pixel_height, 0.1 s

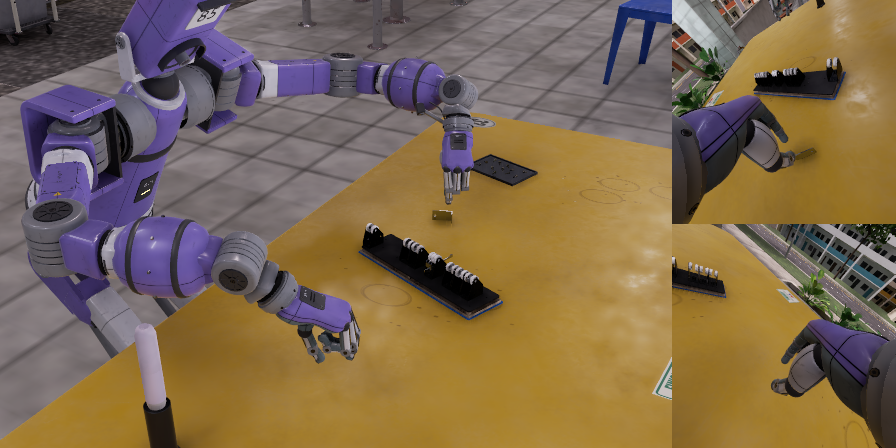R -28 804 1065, 12 99 8, 99 -11 -6, 17, tips 15 24 125, 15 70 125, 6 43 74, -10 40 66. L 216 843 1663, -4 100 0, 4 0 100, 8, tips 16 -30 123, 16 -62 124, 6 -43 73, -10 -40 65. Base. Camera 905, -2 48 88, 100 3 0

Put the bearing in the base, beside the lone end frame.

R333353101500500500499t500500500i500500500m500500500r500500500 L443192067499500473493t503474490i504525490m501500497r500500497
